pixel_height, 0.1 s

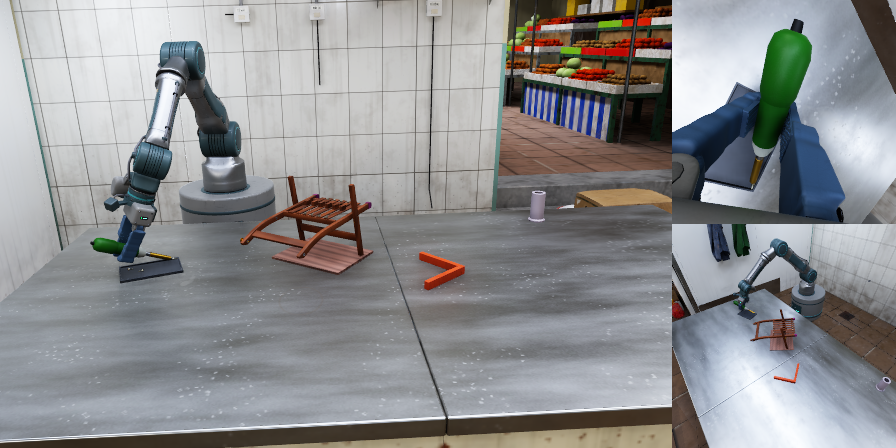R -546 482 1246, -42 91 -7, -54 -19 82, 25. Base. Camera 534, -1 32 95, 100 3 0

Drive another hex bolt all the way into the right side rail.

R121253048500500500475
